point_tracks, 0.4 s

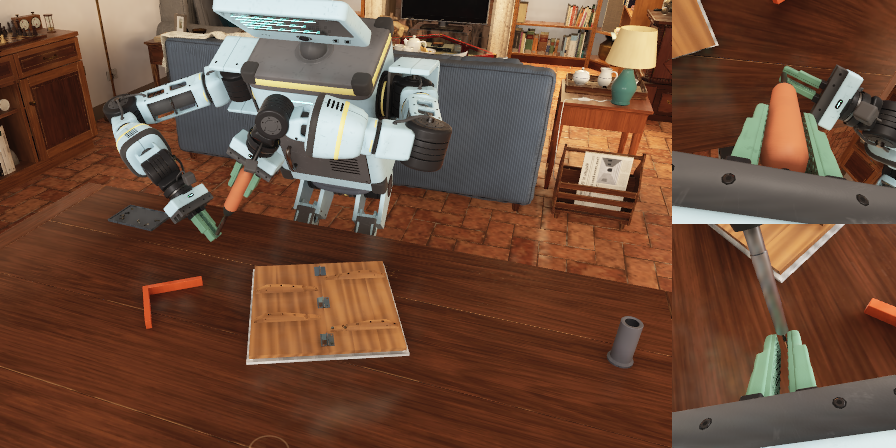R -302 25 1400, 62 79 4, -50 43 -76, 9. L -214 -86 1278, -44 63 64, -82 -57 -1, 32. Base. Camera 784, 1 -87 -50
0: (182.0, 194.9, 1.396)
1: (216.4, 230.6, 1.411)
2: (208.7, 235.8, 1.389)
10: (258.8, 146.7, 1.201)
11: (230.5, 178.3, 1.278)
12: (249.4, 191.4, 1.278)
base: (0.000, 0.000, 0.000)

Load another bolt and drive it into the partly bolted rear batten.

0: (180.9, 194.2, 1.396)
1: (215.5, 229.8, 1.411)
2: (207.6, 235.1, 1.389)
10: (260.3, 145.3, 1.198)
11: (237.4, 180.9, 1.275)
12: (244.9, 186.1, 1.275)
